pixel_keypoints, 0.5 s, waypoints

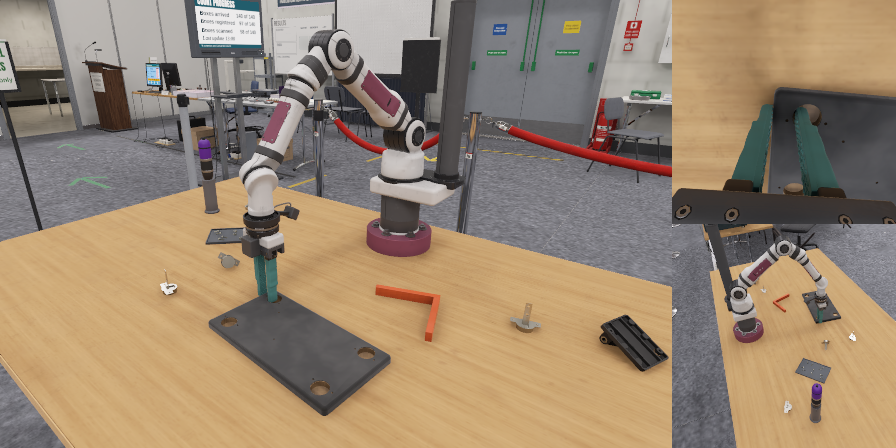R -141 141 859, 0 92 38, 72 26 -64, 23. Camera 1232, 0 -93 -38

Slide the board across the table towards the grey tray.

R411511541413586530419590548
